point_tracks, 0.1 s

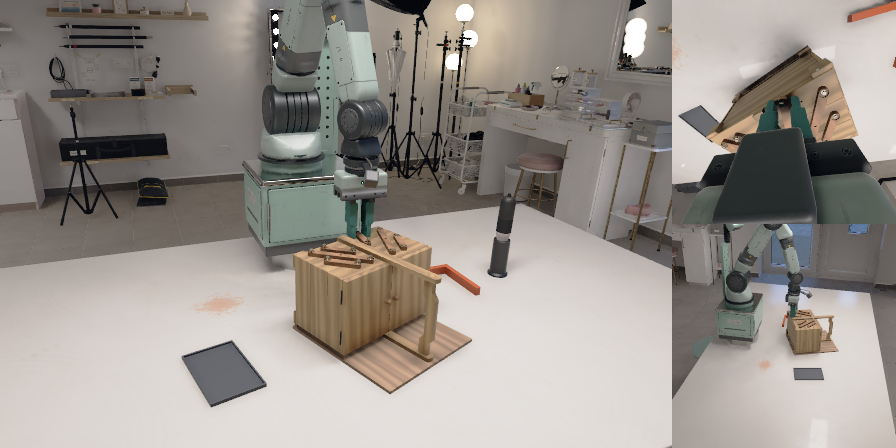R 46 13 1023, -2 94 35, 94 -10 33, 21. Camera 549, 2 -94 -35
0: (359.8, 171.6, 0.981)
1: (348.2, 230.5, 1.016)
2: (367.0, 228.3, 1.029)

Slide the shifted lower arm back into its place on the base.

0: (359.7, 172.2, 0.981)
1: (351.7, 230.6, 1.019)
2: (363.5, 229.2, 1.027)
